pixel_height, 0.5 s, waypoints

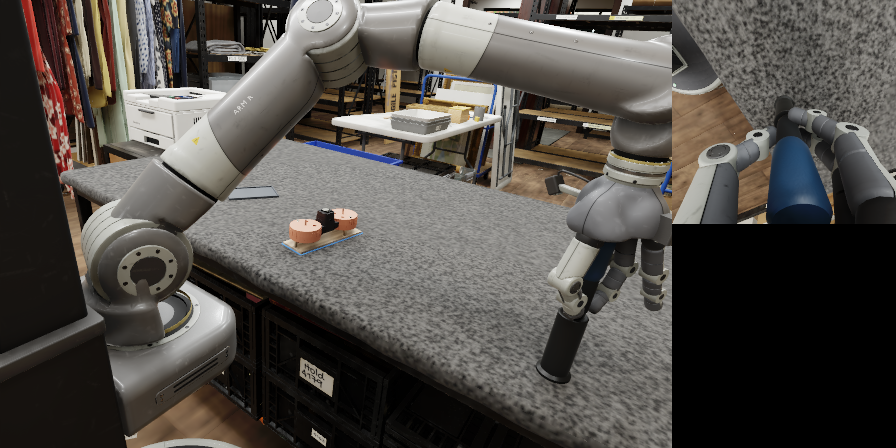R 357 293 463, 2 100 4, 92 -3 39, 19, tips 0 -18 174, 30 14 176, 0 24 178, -30 102 174. Base. Camera 427, 3 40 92, 100 -7 0

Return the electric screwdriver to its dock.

R590282165500500500515t500489500i500512500m500508499r500509494 B500500500
